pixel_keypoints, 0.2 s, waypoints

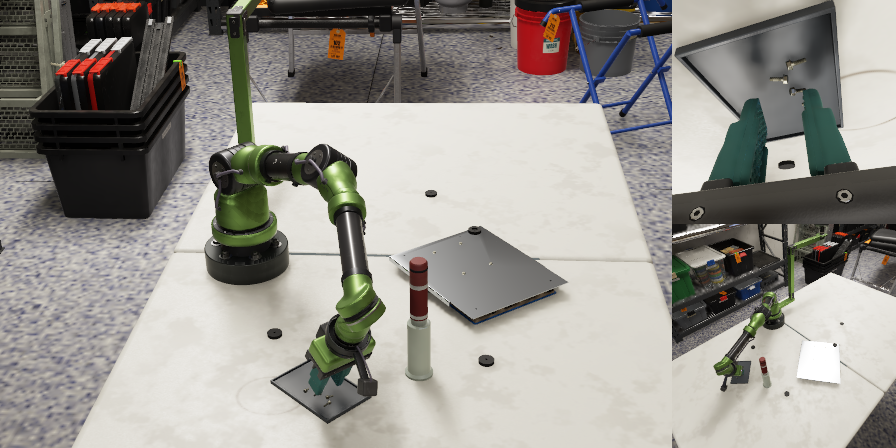R -15 254 1618, -24 60 76, -82 30 -49, 30. Camera 1019, -4 -88 -47

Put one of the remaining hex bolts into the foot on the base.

R507677501502725501477742501
